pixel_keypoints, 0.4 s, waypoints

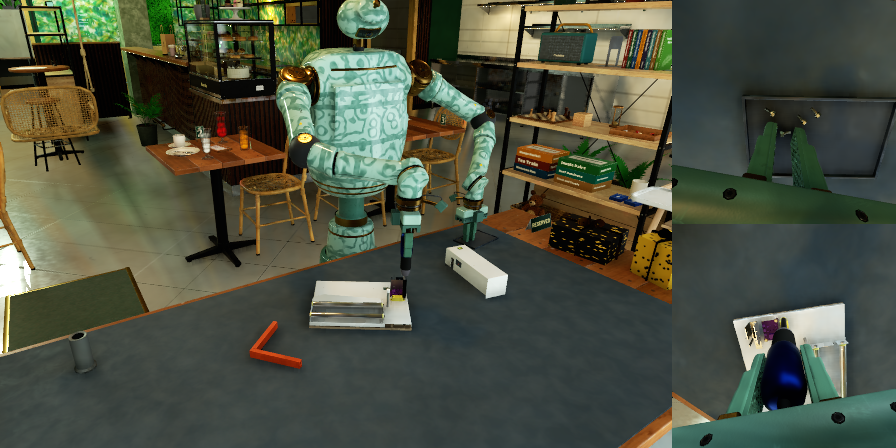R 191 69 1291, 0 92 39, 3 39 -92, 35. L 490 49 1749, 0 92 39, 89 -18 42, 17. Base. Camera 1505, 0 -92 -39

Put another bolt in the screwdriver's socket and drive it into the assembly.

R571477501567533498570543505 L634473500 B500500500
